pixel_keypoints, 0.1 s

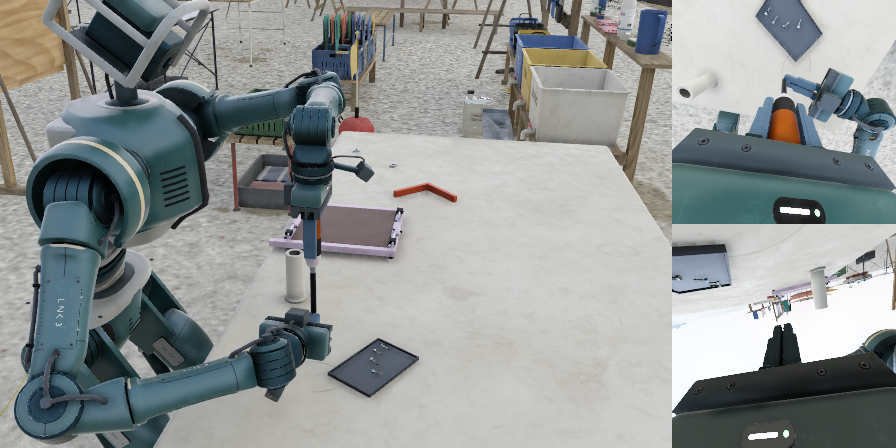R -42 169 1183, 24 -16 96, -97 -11 23, 2. L -39 37 1136, -1 91 41, -17 40 -90, 30. Base. Camera 738, 1 -91 -41

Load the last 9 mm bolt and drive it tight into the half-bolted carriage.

R454675500479642500470640499 L476431500475534512477527489
